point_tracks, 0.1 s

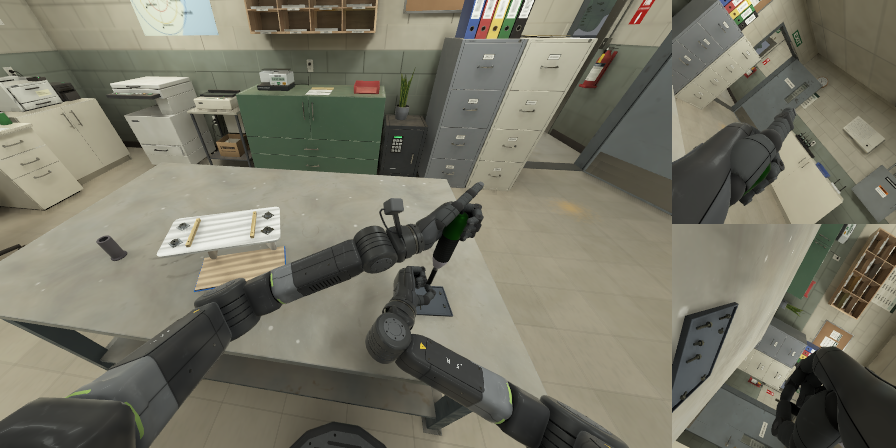R 243 154 577, 93 -4 36, -31 -62 72, 0, tips 18 40 106, 19 54 107, 6 43 69, -10 41 62, -21 40 56. L 290 6 412, 91 20 -36, -39 69 -60, 0, tips 65 -95 80, 21 -43 79, 5 -41 78, -11 -37 77, -29 -45 77. Base. Head 7 38. Camera 1377, -1 -76 -65
0: (390.1, 289.7, 0.534)
1: (431.8, 285.9, 0.570)
2: (427.1, 279.6, 0.584)
3: (0.018, 0.040, 0.106)
4: (0.019, 0.054, 0.107)
5: (0.006, 0.043, 0.069)
6: (-0.010, 0.041, 0.062)
7: (-0.021, 0.040, 0.056)
10: (423.9, 213.9, 0.456)
11: (492.8, 230.0, 0.406)
12: (492.5, 222.3, 0.418)
13: (0.065, -0.095, 0.080)
14: (0.021, -0.043, 0.079)
15: (0.005, -0.041, 0.078)
16: (-0.011, -0.037, 0.077)
17: (-0.029, -0.045, 0.077)
base: (0.000, 0.000, 0.000)
head: (0.129, 0.659)

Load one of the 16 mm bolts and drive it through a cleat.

0: (390.2, 289.9, 0.533)
1: (431.9, 286.0, 0.569)
2: (427.2, 279.7, 0.584)
3: (0.018, 0.042, 0.106)
4: (0.019, 0.053, 0.106)
6: (-0.011, 0.041, 0.062)
7: (-0.021, 0.040, 0.055)
10: (424.1, 214.9, 0.451)
11: (493.7, 229.0, 0.407)
12: (492.6, 221.0, 0.419)
13: (0.064, -0.096, 0.080)
14: (0.022, -0.044, 0.075)
15: (0.005, -0.042, 0.073)
16: (-0.011, -0.038, 0.072)
17: (-0.029, -0.045, 0.075)
